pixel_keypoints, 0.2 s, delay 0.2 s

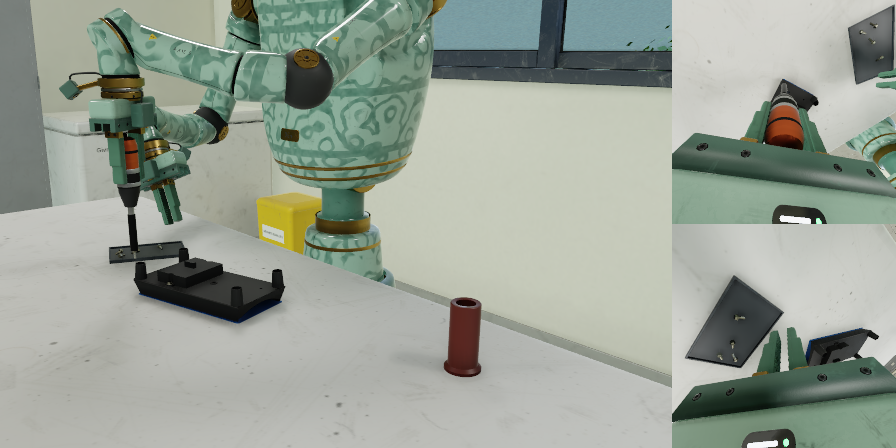R -326 -14 1299, 30 95 -8, 90 -31 -31, 11. L -333 -81 1049, 0 97 26, 32 -24 92, 36. Base. Camera 395, 0 -97 -25

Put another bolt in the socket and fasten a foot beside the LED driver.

R321409488321499503337496519 L287310500302420496285427504
